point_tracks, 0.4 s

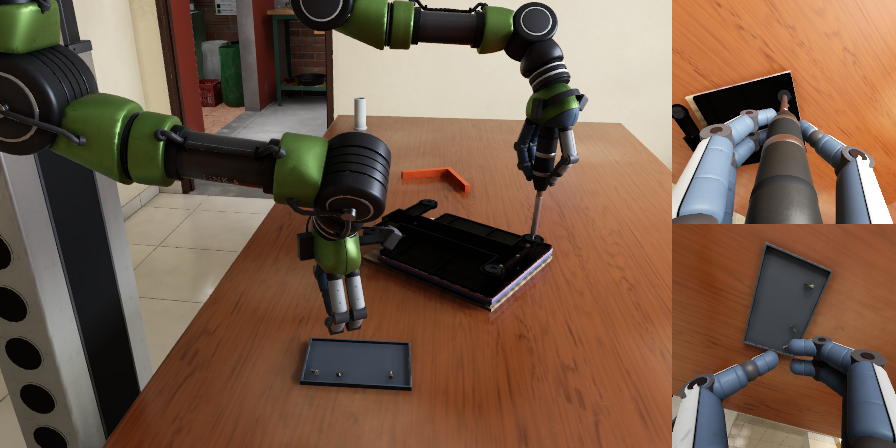R 0 128 740, 2 91 42, 32 39 -86, 10, tips 0 -14 130, 12 13 131, -12 13 131. L 354 -87 960, 0 91 42, 48 36 -80, 19, tips 0 21 145, 12 -16 146, -12 -15 145. Base. Camera 511, -2 -91 -42
0: (333.3, 238.2, 0.690)
1: (331.3, 313.6, 0.753)
2: (338.6, 325.7, 0.727)
3: (0.000, -0.014, 0.130)
4: (0.012, 0.013, 0.131)
5: (-0.012, 0.013, 0.131)
10: (552.1, 102.8, 0.910)
11: (550.2, 175.9, 0.945)
12: (532.3, 169.2, 0.976)
13: (0.000, 0.021, 0.145)
14: (0.012, -0.016, 0.146)
15: (-0.012, -0.015, 0.145)
base: (0.000, 0.000, 0.000)

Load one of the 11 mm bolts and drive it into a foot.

0: (333.3, 238.2, 0.690)
1: (331.2, 313.6, 0.753)
2: (338.4, 325.7, 0.727)
10: (552.0, 104.3, 0.911)
11: (546.6, 176.0, 0.952)
12: (535.6, 171.9, 0.971)
13: (0.000, -0.011, 0.128)
14: (0.012, 0.009, 0.134)
15: (-0.012, 0.007, 0.135)
